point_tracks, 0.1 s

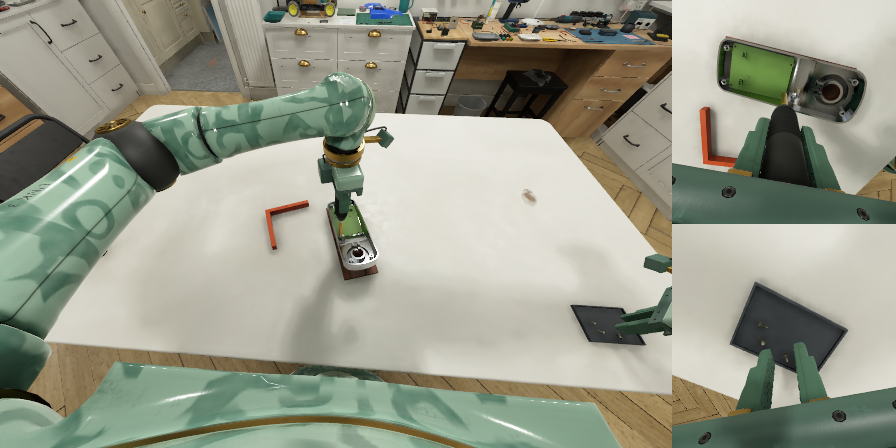R 610 208 466, -1 57 82, 81 -48 34, 22. L 13 -51 495, 0 56 83, 22 81 -55, 30. Base. Camera 1309, 0 -57 -82
0: (707.1, 308.0, 0.368)
1: (624.5, 329.4, 0.459)
2: (631.7, 316.7, 0.473)
10: (342.4, 156.1, 0.396)
11: (343.6, 208.8, 0.481)
12: (338.2, 191.6, 0.509)
base: (0.000, 0.000, 0.000)

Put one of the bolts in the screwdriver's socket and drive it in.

0: (707.3, 308.1, 0.368)
1: (624.6, 329.6, 0.459)
2: (631.8, 316.8, 0.473)
10: (342.5, 155.7, 0.396)
11: (342.8, 205.7, 0.485)
12: (339.1, 194.0, 0.504)
